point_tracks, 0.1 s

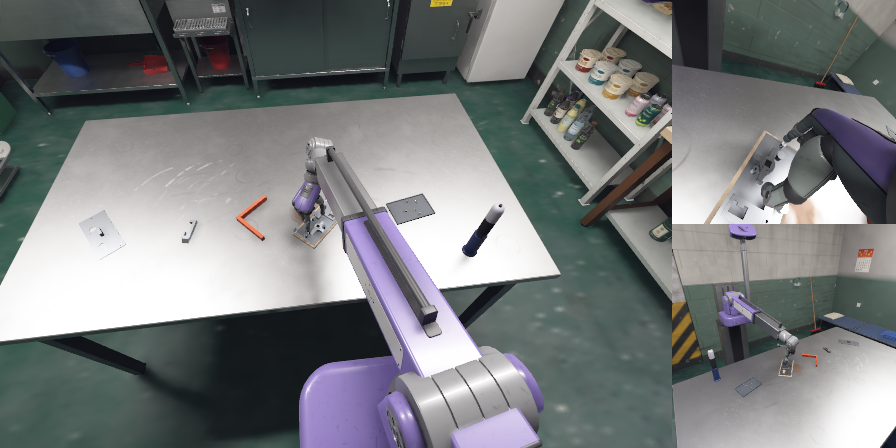R -70 -11 1026, 15 62 77, -58 69 -43, 39, tips 15 6 122, 15 86 123, 7 33 75, -8 29 68, -17 31 59. Base. Head -6 55. Camera 894, 0 -57 -82
0: (305.4, 194.2, 0.934)
1: (319.1, 213.4, 1.039)
2: (308.0, 225.8, 1.013)
3: (0.015, 0.006, 0.122)
4: (0.015, 0.086, 0.123)
5: (0.007, 0.033, 0.075)
6: (-0.008, 0.029, 0.068)
7: (-0.017, 0.031, 0.059)
base: (0.000, 0.000, 0.000)
head: (-0.103, 0.960)

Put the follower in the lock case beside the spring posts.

0: (304.0, 191.5, 0.926)
1: (318.0, 211.2, 1.031)
2: (306.7, 223.5, 1.005)
4: (0.015, 0.087, 0.123)
5: (0.006, 0.035, 0.083)
6: (-0.008, 0.030, 0.072)
7: (-0.017, 0.031, 0.066)
